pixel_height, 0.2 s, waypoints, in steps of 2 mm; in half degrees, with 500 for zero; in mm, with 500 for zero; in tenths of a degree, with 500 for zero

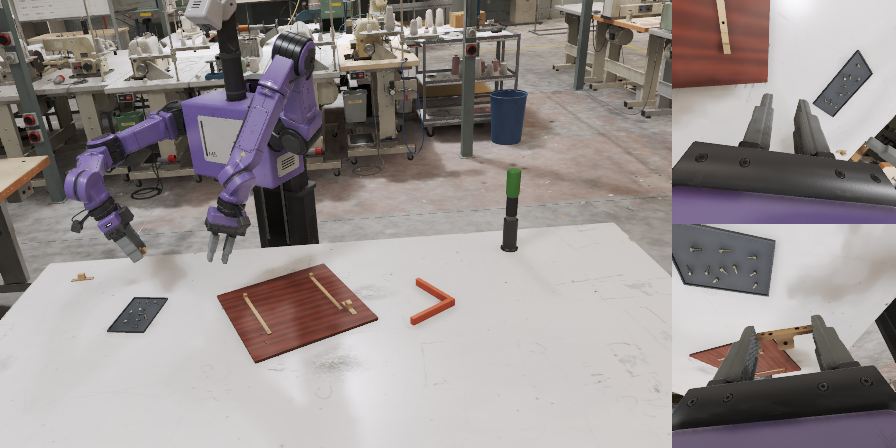R -561 665 1309, 41 91 4, -22 6 97, 61. L -348 677 1272, -36 92 -14, -86 -38 -32, 27. Base. Camera 1562, -3 43 90, 100 7 0

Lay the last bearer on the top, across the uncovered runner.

R142249456499498487490 L203246455490506524500 B500500501
